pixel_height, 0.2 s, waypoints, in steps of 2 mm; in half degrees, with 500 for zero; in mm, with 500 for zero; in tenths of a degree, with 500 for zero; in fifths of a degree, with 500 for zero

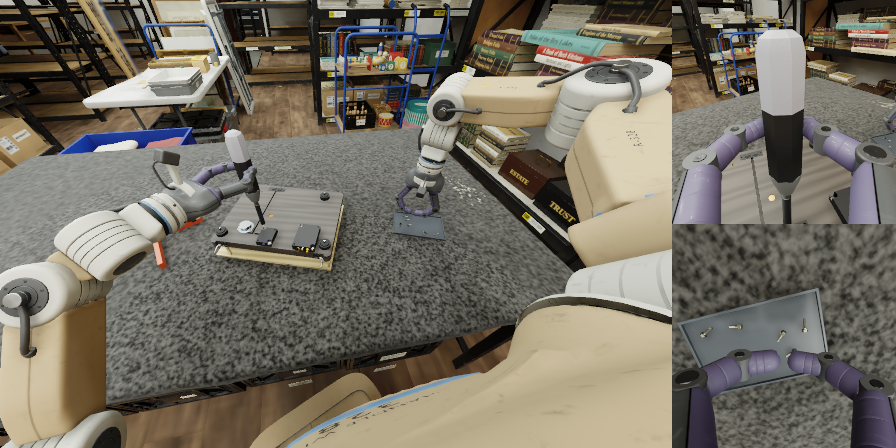R 221 446 471, -4 100 -5, -89 -2 45, 5, tips 0 -11 130, 0 11 131. L -187 245 389, 43 9 90, 90 -2 -43, 25, tips 0 21 145, 0 -20 146. Base. Head -29 46. Camera 1255, 0 72 70, 100 0 0

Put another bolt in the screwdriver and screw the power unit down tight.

R411220391498509501501t500500500i500500500 L241168505500500499486t500471485i500544472
